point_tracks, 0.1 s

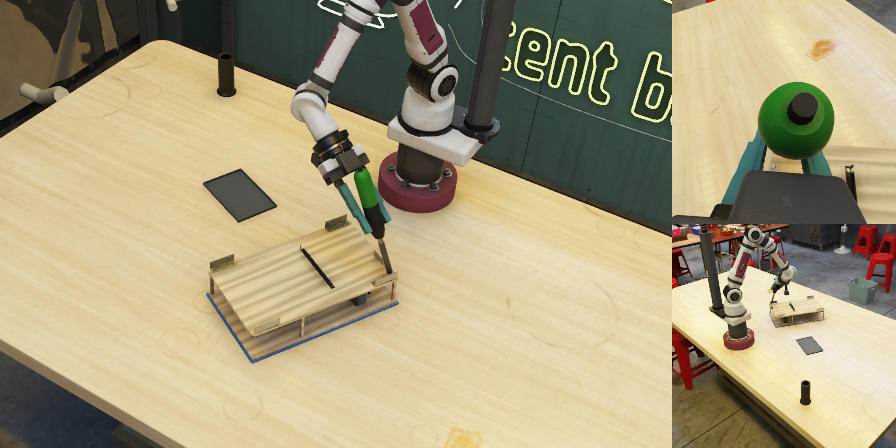R 71 -4 1692, 49 87 2, -83 47 -31, 30. Camera 1301, 5 -75 -66
0: (341.9, 162.4, 1.689)
1: (385.9, 214.3, 1.700)
2: (363.1, 227.4, 1.684)

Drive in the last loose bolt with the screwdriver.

0: (342.6, 163.1, 1.690)
1: (379.7, 218.9, 1.695)
2: (370.7, 224.2, 1.689)
